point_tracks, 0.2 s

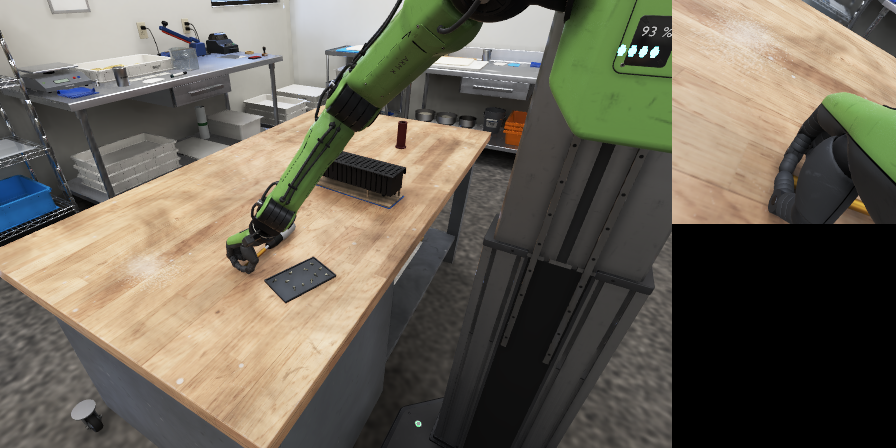R -236 118 939, -8 88 47, -80 -33 49, 0, tips 18 39 106, 19 52 108, 6 44 64, -10 42 57. Base. Camera 606, 0 -84 -54
0: (239.2, 228.4, 0.883)
1: (244.0, 271.6, 0.934)
2: (238.6, 268.5, 0.944)
3: (0.018, 0.039, 0.106)
4: (0.019, 0.052, 0.108)
5: (0.006, 0.044, 0.064)
6: (-0.010, 0.042, 0.057)
base: (0.000, 0.000, 0.000)

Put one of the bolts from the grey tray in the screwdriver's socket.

0: (240.0, 228.7, 0.882)
1: (244.8, 271.7, 0.933)
2: (239.4, 268.6, 0.943)
3: (0.018, 0.043, 0.104)
4: (0.020, 0.049, 0.106)
5: (0.006, 0.044, 0.065)
base: (0.000, 0.000, -0.001)
